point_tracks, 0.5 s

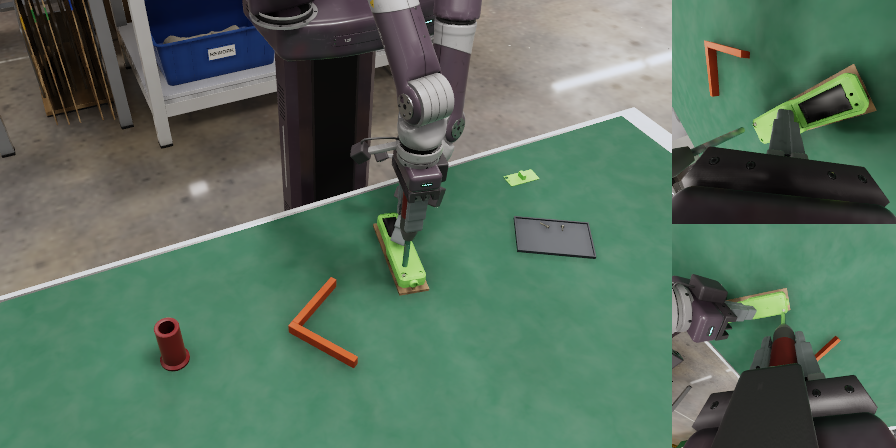R 121 -14 1081, -2 72 70, 21 68 -70, 32. L 120 25 1231, -32 92 21, 43 -6 90, 0. Base. Camera 1682, 1 -72 -69
0: (416.7, 157.0, 0.998)
1: (404.5, 204.1, 1.100)
2: (413.7, 225.7, 1.063)
10: (421.7, 175.7, 1.206)
11: (401.0, 235.8, 1.240)
12: (397.4, 236.6, 1.222)
base: (0.000, 0.000, 0.000)

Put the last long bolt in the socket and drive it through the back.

0: (417.0, 154.9, 0.993)
1: (405.5, 204.3, 1.092)
2: (413.1, 221.9, 1.062)
10: (422.8, 165.6, 1.190)
11: (402.0, 226.7, 1.225)
12: (398.2, 227.5, 1.207)
